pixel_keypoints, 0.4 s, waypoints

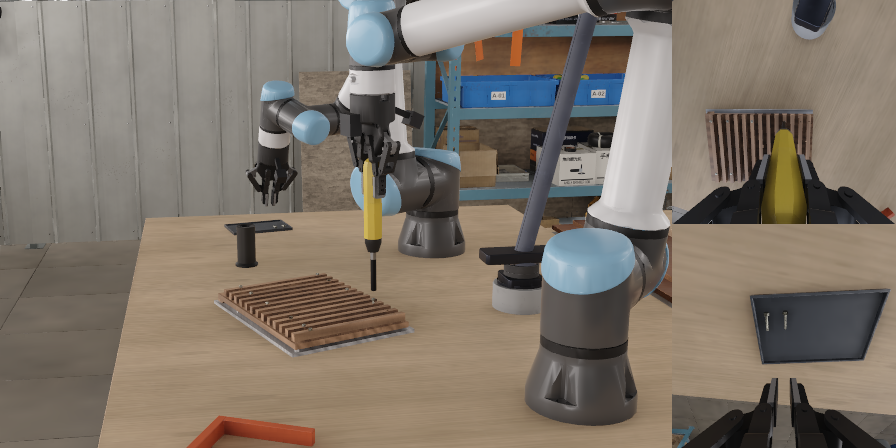R -165 -70 2348, -10 86 50, -95 7 -31, 12. L 63 -71 1585, 2 97 24, 50 20 -84, 29. Camera 539, 0 -97 -23

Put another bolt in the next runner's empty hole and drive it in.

R437393500 L534336499541444502529438497
